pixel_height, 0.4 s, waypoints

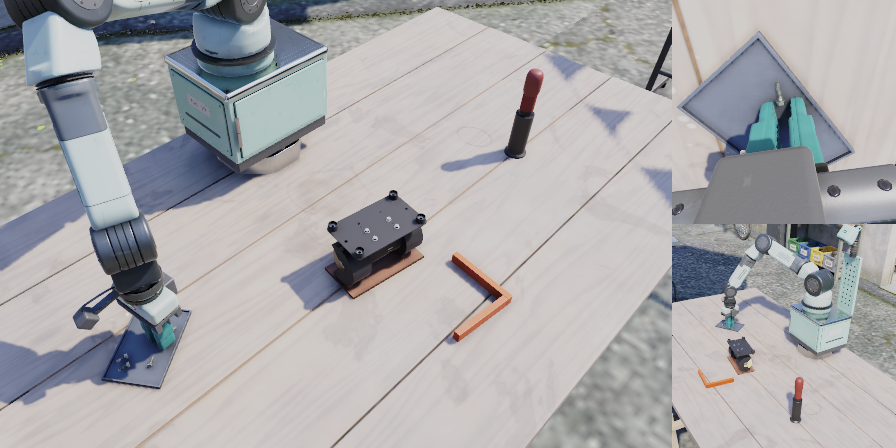R -291 797 537, 0 100 0, 80 0 -60, 14. Camera 814, 0 71 71, 100 1 0

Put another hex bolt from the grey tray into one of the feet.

R160335016500500500486
